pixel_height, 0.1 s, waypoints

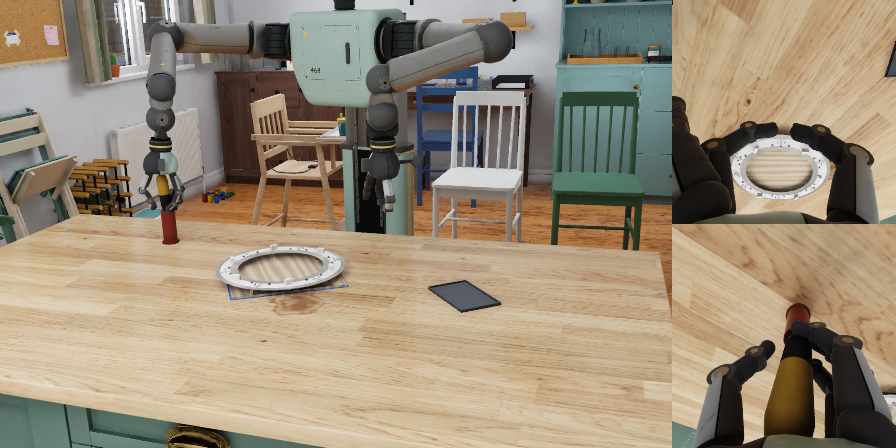R -498 511 1976, -9 99 -5, 96 10 27, 40, tips 0 -19 145, 23 17 146, 0 38 147, -23 18 147. L 100 489 1751, 1 100 1, 19 0 -98, 12, tips 0 16 129, 23 -102 129, 0 -14 130, -23 -102 129. Base. Camera 622, -1 28 96, 100 4 0

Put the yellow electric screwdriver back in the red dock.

R160204108500500500503t500495500i500517502m500502500r500505500 L384210133500500500499t500500500i500500500m500500500r500500500 B500500500
